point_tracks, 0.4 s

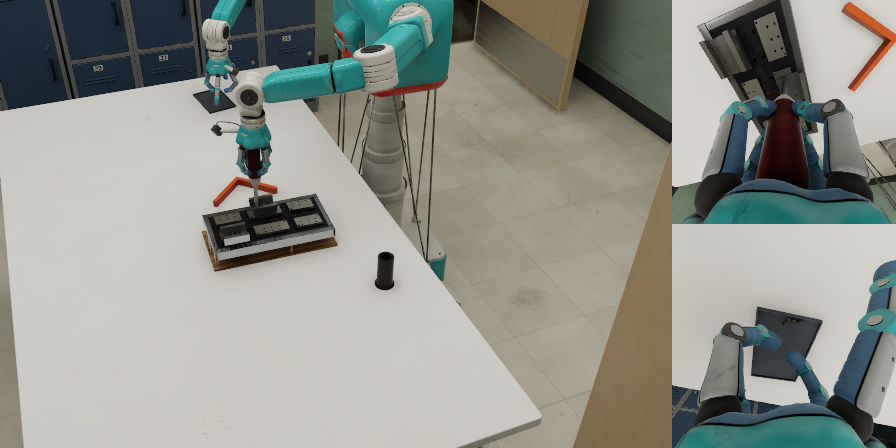R -376 -434 2483, -1 79 61, -100 -3 2, 13, tips 0 -13 111, 96 0 108, 0 13 111, -92 0 112. L -200 -138 1863, -3 80 60, -72 -44 54, 26, tips 0 21 122, 19 0 122, 0 -19 122, -19 0 122. Base. Camera 1233, 1 -79 -61
0: (217.7, 57.7, 2.409)
1: (225.8, 91.5, 2.482)
2: (216.0, 91.2, 2.483)
3: (0.000, -0.013, 0.111)
4: (0.096, 0.000, 0.108)
5: (0.000, 0.013, 0.111)
6: (-0.092, 0.000, 0.112)
10: (252.2, 125.0, 1.790)
11: (247.9, 163.7, 1.875)
12: (260.2, 171.1, 1.851)
13: (0.000, 0.021, 0.122)
14: (0.019, 0.000, 0.122)
15: (0.000, -0.019, 0.122)
16: (-0.019, 0.000, 0.122)
base: (0.000, 0.000, 0.000)

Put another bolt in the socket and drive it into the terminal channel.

0: (217.8, 57.8, 2.410)
1: (225.8, 91.6, 2.483)
2: (216.0, 91.3, 2.483)
6: (-0.096, 0.000, 0.108)
10: (252.8, 127.0, 1.794)
11: (250.4, 166.7, 1.875)
12: (258.7, 171.8, 1.858)
13: (0.001, -0.008, 0.103)
14: (-0.020, 0.003, 0.088)
15: (0.003, 0.018, 0.093)
16: (0.016, 0.004, 0.096)
